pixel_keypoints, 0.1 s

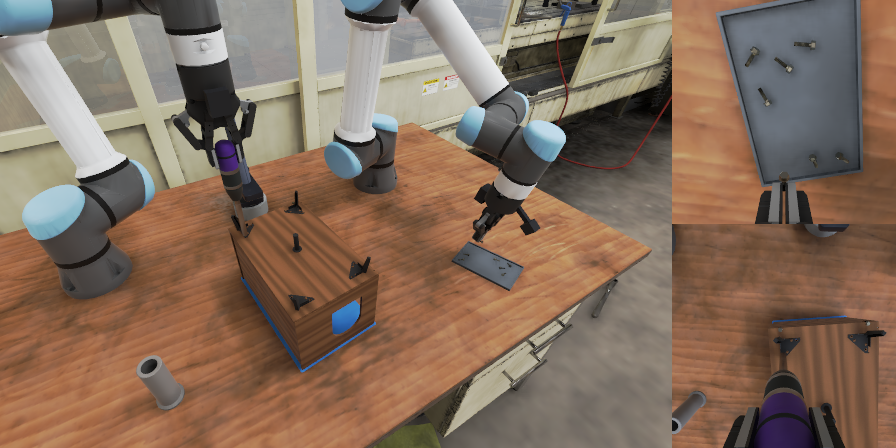R -194 -126 593, 2 77 64, 86 -34 39, 34. L 365 22 854, -12 67 73, -78 39 -49, 2. Camera 1394, -2 -77 -64

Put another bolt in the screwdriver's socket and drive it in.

R371287503377398506402388500 L659445488635504484639501479
